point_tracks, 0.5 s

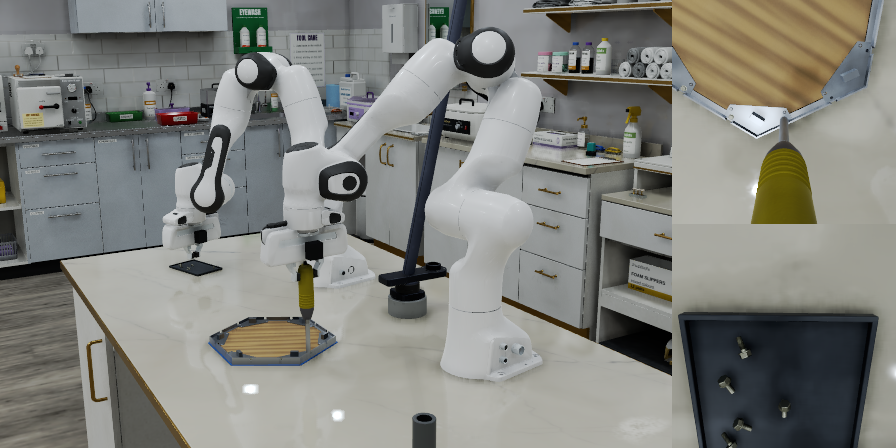R -445 94 2496, 2 97 24, 68 -18 71, 9. L -67 109 1749, 1 97 25, 85 -14 51, 34. Camera 707, -2 -97 -23
0: (190.4, 215.8, 2.467)
1: (189.0, 254.1, 2.485)
2: (196.4, 252.1, 2.506)
10: (303.1, 219.6, 1.719)
11: (314.8, 270.5, 1.763)
12: (293.5, 274.8, 1.735)

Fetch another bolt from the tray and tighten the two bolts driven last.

0: (190.5, 215.7, 2.467)
1: (188.9, 254.1, 2.485)
2: (196.5, 252.1, 2.506)
10: (303.5, 218.1, 1.719)
11: (313.6, 269.5, 1.760)
12: (294.8, 273.0, 1.736)
